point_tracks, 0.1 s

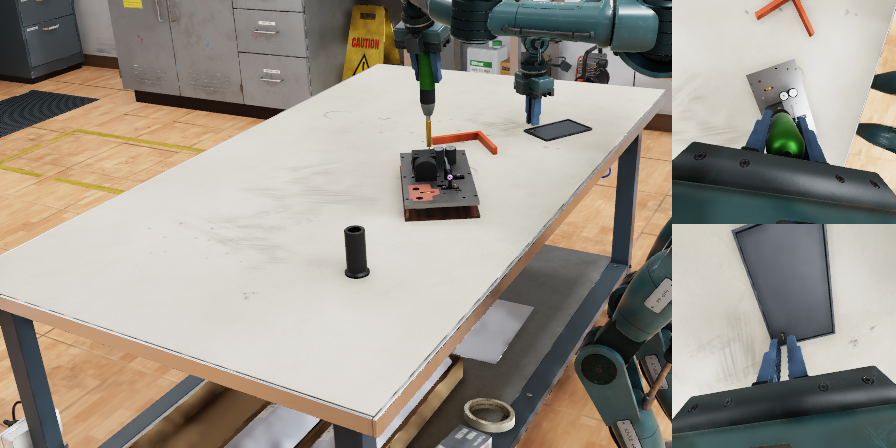R 512 -271 2253, 7 90 42, 40 36 -84, 11. L 202 -325 1892, 21 77 60, 83 18 -52, 34. Base. Camera 776, -7 -90 -42
0: (533.1, 73.7, 2.202)
1: (528.4, 117.2, 2.266)
2: (535.4, 120.2, 2.240)
10: (418.9, 24.3, 1.820)
11: (438.6, 75.3, 1.878)
12: (416.6, 73.2, 1.906)
base: (0.000, 0.000, 0.000)

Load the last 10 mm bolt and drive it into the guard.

0: (534.5, 78.2, 2.208)
1: (529.7, 121.5, 2.272)
2: (536.6, 124.6, 2.246)
10: (419.0, 24.5, 1.820)
11: (431.6, 74.8, 1.887)
12: (423.4, 74.0, 1.897)
